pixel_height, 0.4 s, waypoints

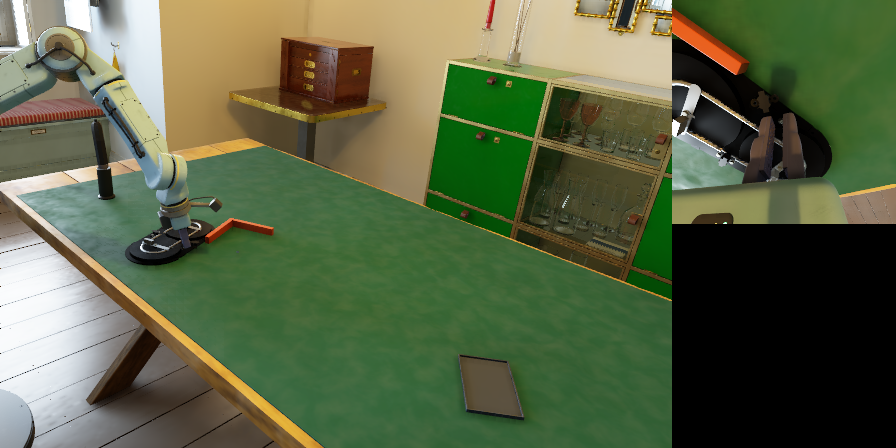R -320 611 1162, 16 98 15, 46 6 -89, 11. Base. Camera 640, 3 42 91, 100 -8 0

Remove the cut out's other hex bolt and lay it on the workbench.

R185243021
